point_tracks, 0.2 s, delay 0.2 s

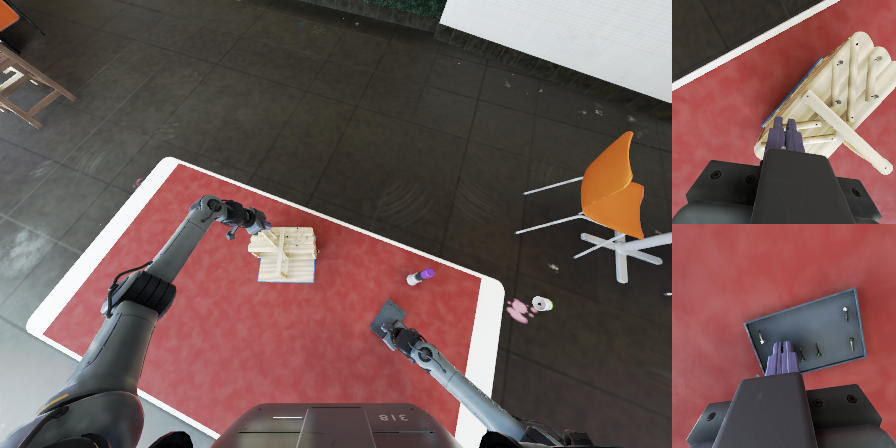R 208 437 938, -16 21 97, 71 -65 25, 2. L -285 8 930, 27 20 94, 50 81 -31, 6. Base. Head 0 69. Camera 1050, 0 -36 -93
0: (396.9, 335.2, 0.822)
1: (383.1, 329.3, 0.935)
2: (386.5, 325.3, 0.940)
10: (248.0, 218.8, 0.817)
11: (267.6, 227.5, 0.926)
12: (265.1, 222.4, 0.934)
base: (0.000, 0.000, 0.000)
head: (-0.001, 1.200)

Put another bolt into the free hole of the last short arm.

0: (396.8, 335.4, 0.823)
1: (383.1, 329.4, 0.936)
2: (386.4, 325.6, 0.942)
10: (248.3, 219.1, 0.820)
11: (267.5, 227.2, 0.930)
12: (265.6, 223.3, 0.936)
head: (0.001, 1.199)
